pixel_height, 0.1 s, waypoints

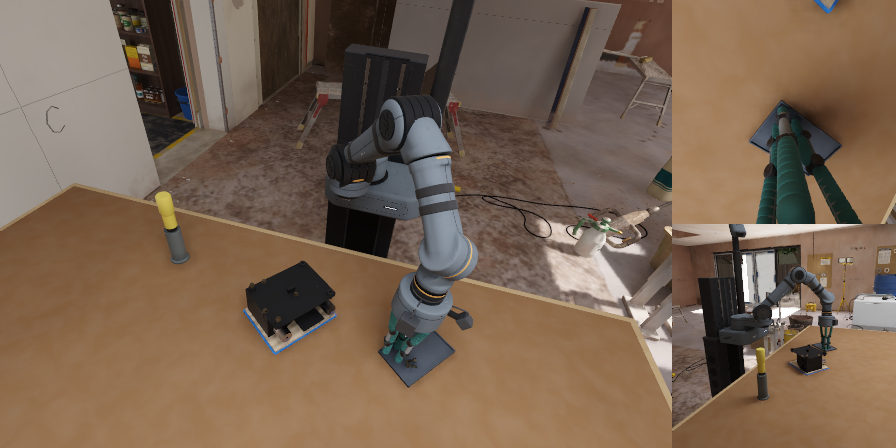R 181 684 425, -11 99 1, -44 -6 89, 20. Base. Camera 704, 5 63 78, 100 -8 0

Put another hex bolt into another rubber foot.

R399349020 B500500500
